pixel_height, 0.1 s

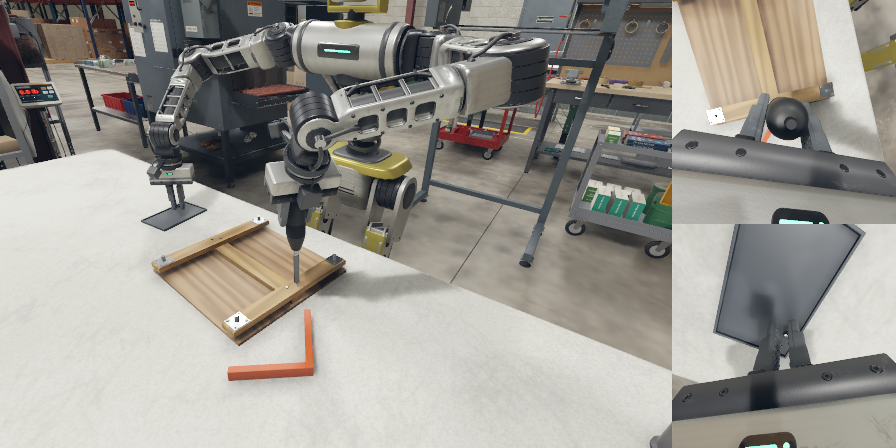R -447 466 927, 0 100 0, -99 0 -16, 12. L -62 295 557, -18 90 40, 91 0 42, 36. Base. Camera 481, 2 48 88, 100 -4 0

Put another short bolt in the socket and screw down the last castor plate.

R177205014500500500495 L294217183500500500490 B500500500
